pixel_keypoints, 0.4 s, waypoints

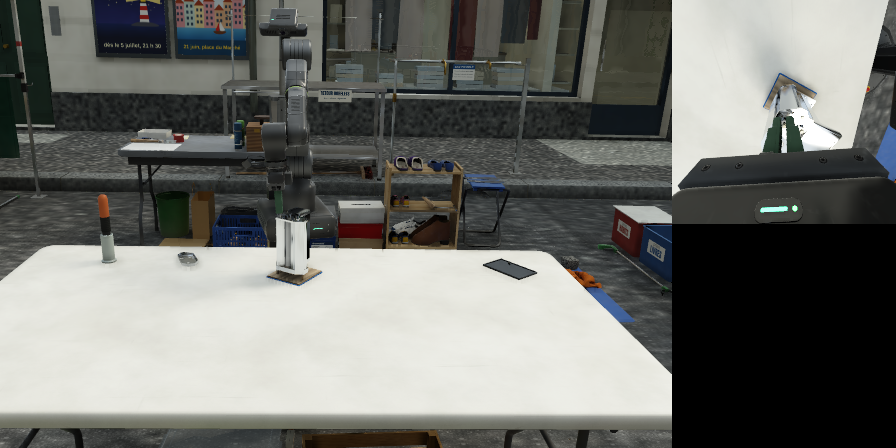R -173 -47 1861, 4 95 32, -3 -32 95, 6. Base. Camera 1518, 2 -95 -31

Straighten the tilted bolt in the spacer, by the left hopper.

R440419502442477504444475499 B500500500
